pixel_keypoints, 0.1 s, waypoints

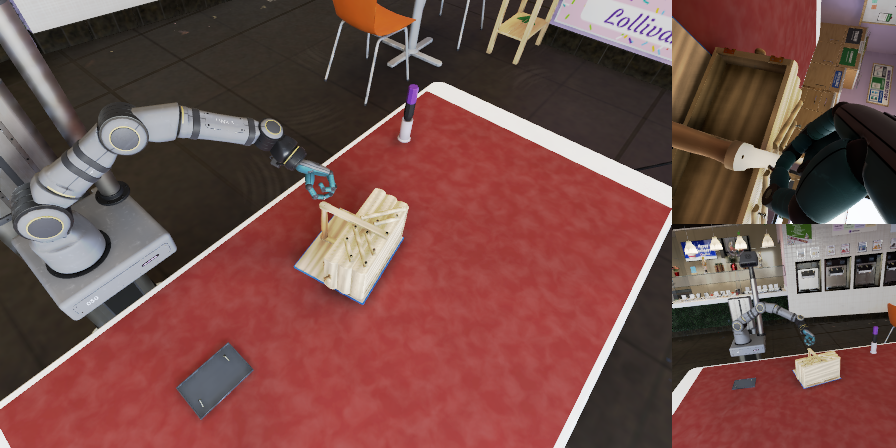R -28 -62 1018, 22 97 9, 95 -23 20, 0, tips 15 34 90, 16 44 91, 6 36 59. Base. Camera 946, 1 -61 -79

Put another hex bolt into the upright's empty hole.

R477395510483464498493461500t500501500i500500500m500500500 B500499500
